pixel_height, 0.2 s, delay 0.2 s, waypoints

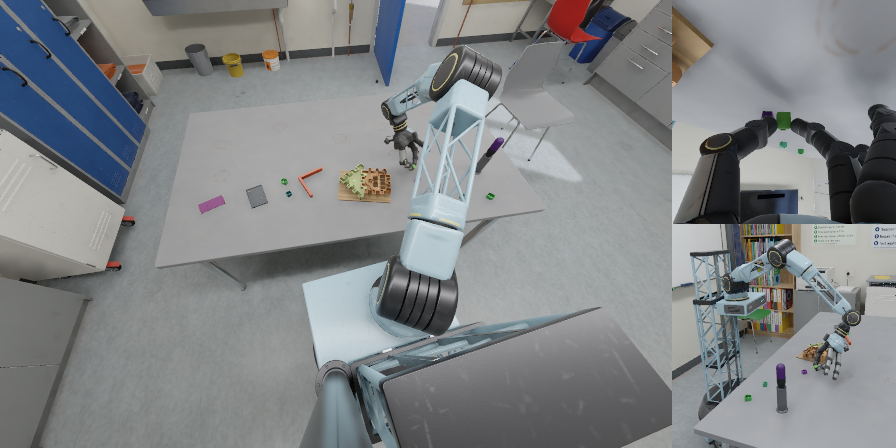R 370 825 791, 45 80 -40, 61 5 79, 17, tips 0 -21 175, 30 112 166, 0 19 177, -30 114 166. Base. Camera 878, 0 88 48, 100 0 0

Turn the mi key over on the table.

R406160037493503473496t500501499i500501501m500498499r500500500 B500500500
